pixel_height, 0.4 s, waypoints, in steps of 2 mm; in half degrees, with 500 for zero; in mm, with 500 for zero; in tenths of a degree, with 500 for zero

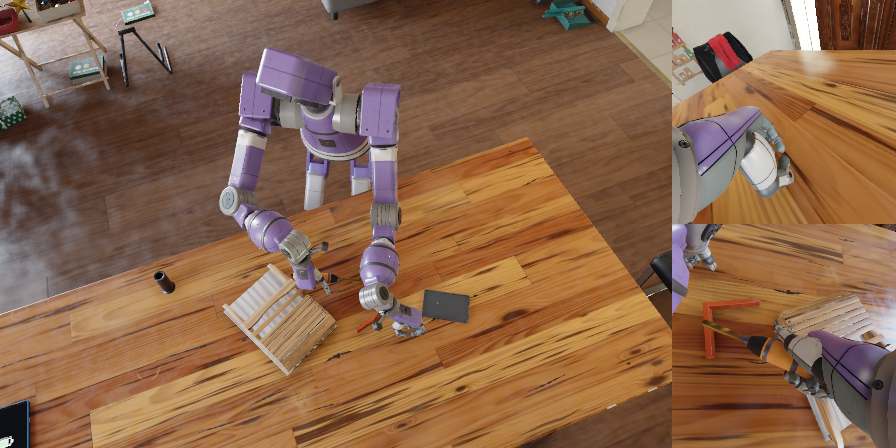R -169 1527 779, 18 83 54, -7 55 -83, 0, tips 66 96 78, 21 32 75, 5 28 62, -11 27 53. L 115 1618 602, 0 98 -20, -100 -1 -3, 0, tips 17 -35 106, 18 -59 108, 6 -43 74, -10 -40 66. Base. Camera 2397, -6 84 53, 100 7 0

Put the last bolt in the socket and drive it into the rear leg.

R316273435500500500500t498500502i500500494m501502497r500502498 L408334390500500500499t500500500i500500500m500500500r500500499 B506479531
